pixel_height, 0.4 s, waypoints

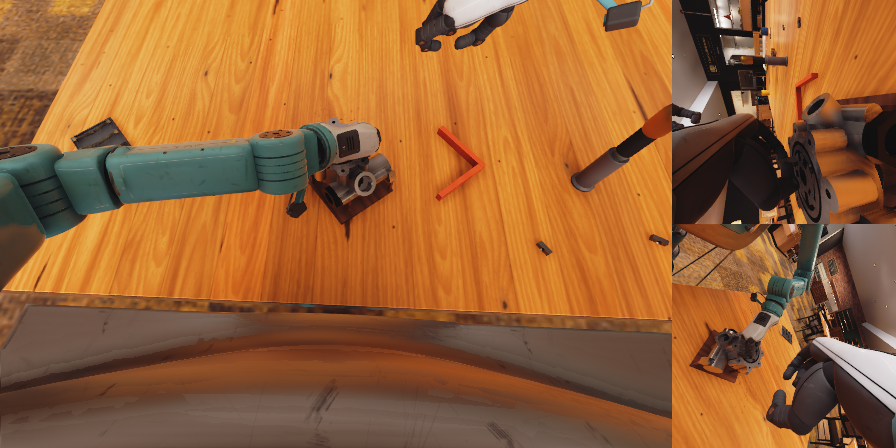R 151 310 404, -10 93 36, -98 -3 -19, 10, tips 17 30 107, 18 64 108, 7 44 74. L 27 469 378, -4 68 73, -98 9 -15, 1, tips 18 -35 106, 19 -55 108, 7 -45 63. Base. Head 3 66. Camera 594, 0 92 40, 100 0 0

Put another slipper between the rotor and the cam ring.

R443047283500500500499i500500500m500500500 L351138119499501506499t500496498i501504497m500500500
